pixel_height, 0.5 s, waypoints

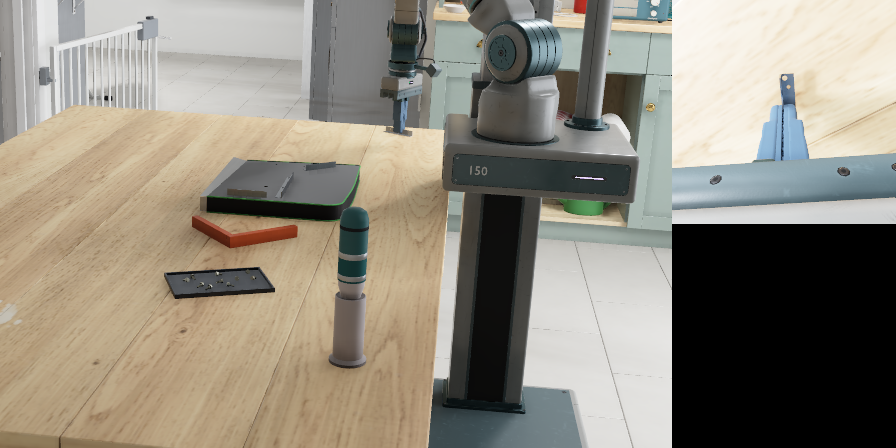R 170 536 2540, 0 100 0, -56 0 -83, 0. Base. Camera 581, 1 29 96, 100 -4 0

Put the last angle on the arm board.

R352120089500474500500 B500500500
